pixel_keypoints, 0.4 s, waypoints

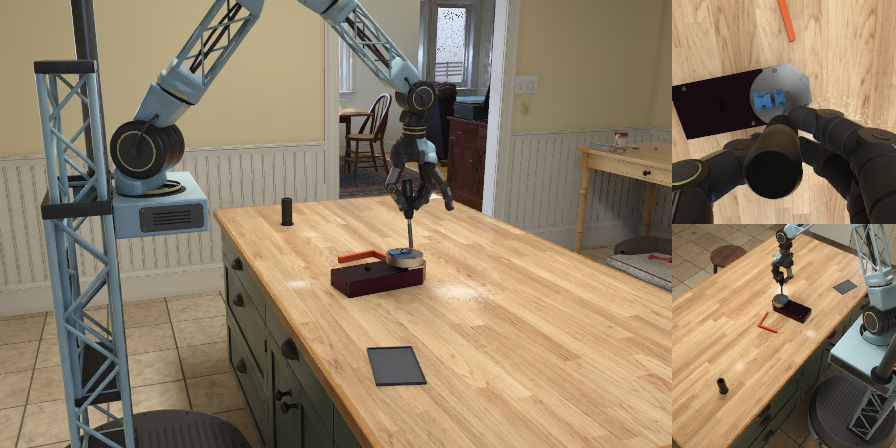R 196 -55 1636, 0 94 34, 98 -7 21, 15, tips 0 -23 175, 30 12 177, 0 15 176, -30 95 176. Camera 1362, 0 -96 -26

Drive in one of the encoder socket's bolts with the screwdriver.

R575400500570467501577466499t500517494i500485493m500486494r500501500
